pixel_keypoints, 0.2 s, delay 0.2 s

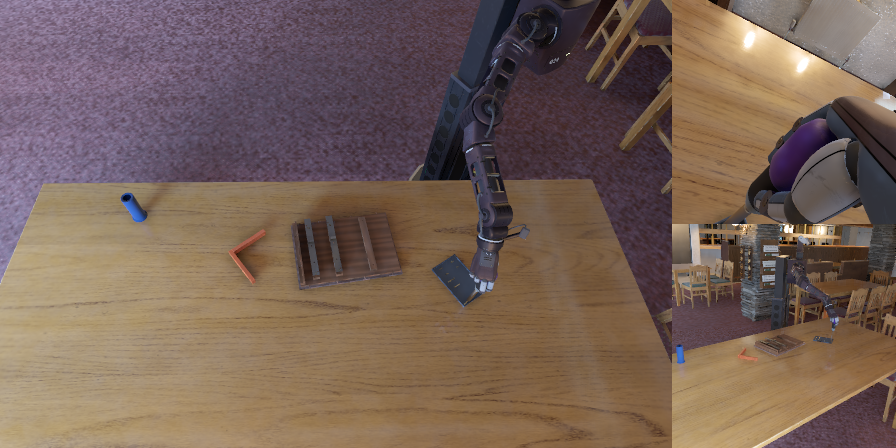R 402 156 1117, 15 56 81, -30 81 -50, 22, tips 13 21 104, 19 54 105, 5 57 105, -9 36 47, -18 35 43. Base. Camera 1180, 2 -52 -85

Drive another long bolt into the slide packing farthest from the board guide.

R655554499649580496648592502t499519494i499495499m500491496r500500500l500500500 B500500500
